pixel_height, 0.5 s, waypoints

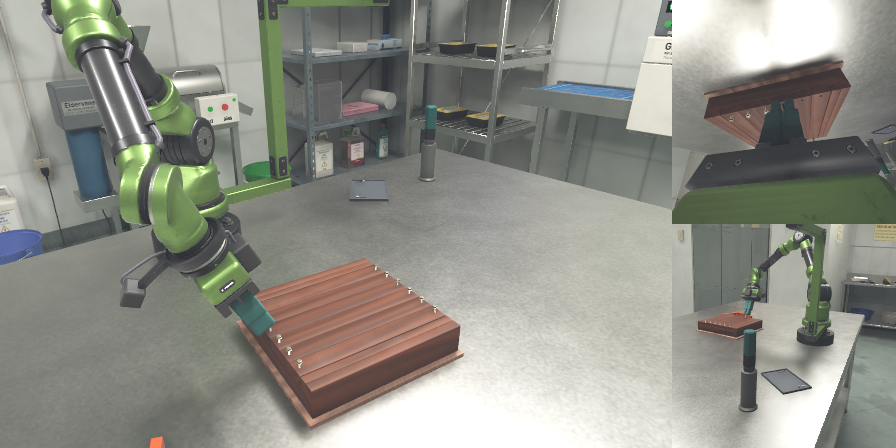R -104 359 505, 37 89 28, -51 -6 86, 6. Camera 432, -1 41 91, 100 2 0

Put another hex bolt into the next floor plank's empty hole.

R258321068500500500494
